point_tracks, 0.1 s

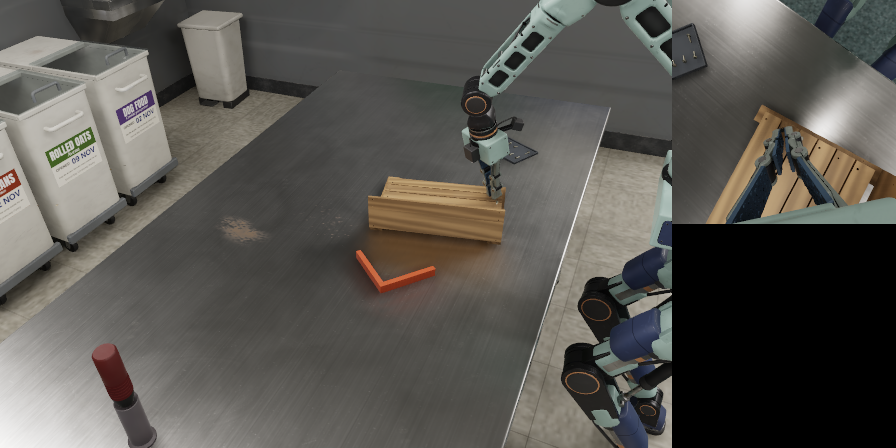R 393 -86 1450, 30 69 66, 45 50 -74, 6. Base. Camera 859, -6 -80 -59
0: (486.2, 151.6, 1.371)
1: (489.1, 186.3, 1.459)
2: (495.9, 191.1, 1.440)
base: (0.000, 0.000, 0.000)

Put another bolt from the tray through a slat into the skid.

0: (485.6, 152.6, 1.370)
1: (489.9, 187.1, 1.457)
2: (495.1, 190.9, 1.443)
